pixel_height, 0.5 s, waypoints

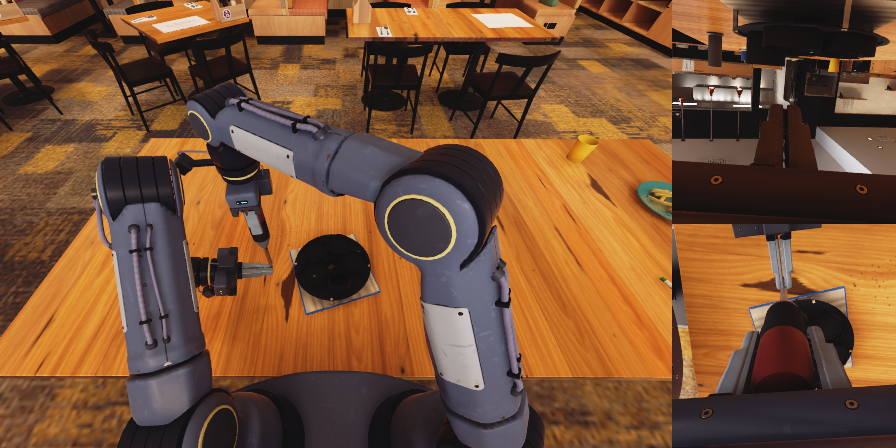R -159 422 359, -1 100 0, -17 0 99, 37. L -172 613 357, 95 24 18, -19 0 98, 2. Base. Head 0 50. Camera 729, 0 77 64, 100 0 0

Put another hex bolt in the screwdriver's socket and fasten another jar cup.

R257224292500500500464 L267268116500500500498 B500500500
